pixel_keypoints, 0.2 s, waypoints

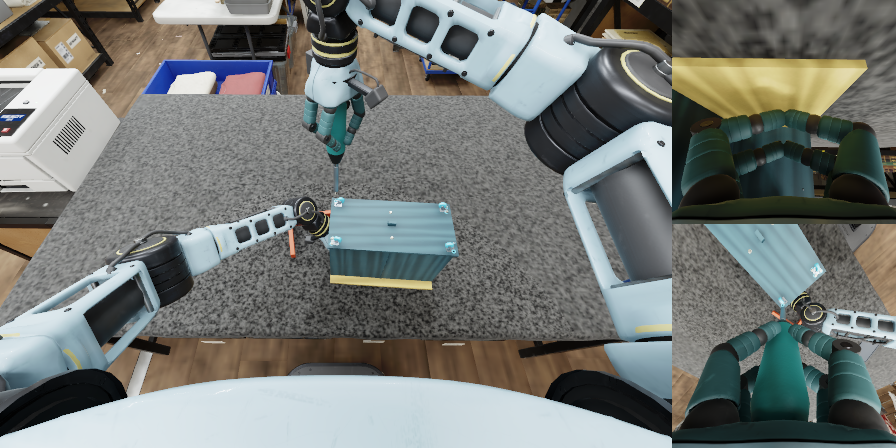R -3 -155 473, -1 52 85, -71 60 -37, 6, tips 22 -10 128, 19 12 129, -19 5 127, -19 -8 128. L 60 68 755, 67 44 61, 7 -85 53, 0, tips 19 6 108, 19 -5 108, -19 -6 108, -19 5 108. Base. Head 0 58. Camera 1458, 0 -53 -85

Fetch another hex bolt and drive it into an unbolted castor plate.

R495263499499363497492370502t497520489i500467478m500474480r500529479 L491507500520530500520539500t500497498i500503498m500504497r500496497 B500500500
